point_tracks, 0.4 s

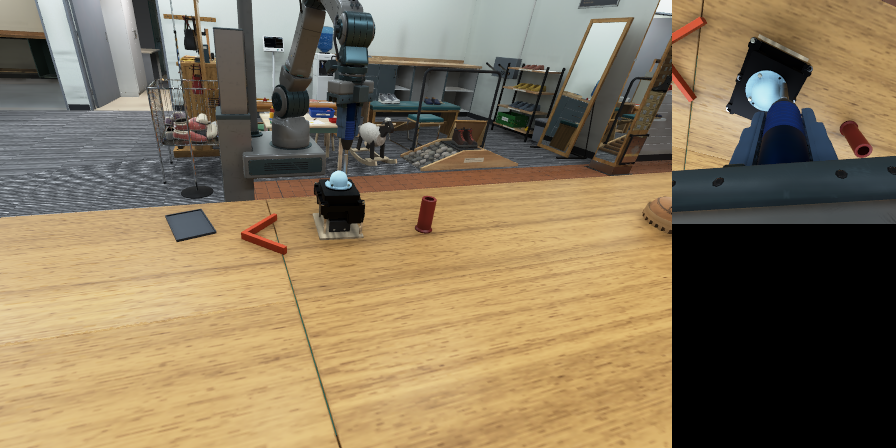R 30 -231 873, -6 88 47, 75 -27 60, 33. Base. Camera 458, 6 -88 -47
0: (350.7, 79.6, 0.816)
1: (338.8, 132.1, 0.857)
2: (354.4, 129.8, 0.889)
base: (0.000, 0.000, 0.000)

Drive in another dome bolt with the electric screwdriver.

0: (353.2, 74.4, 0.808)
1: (346.0, 126.9, 0.859)
2: (351.9, 126.1, 0.871)
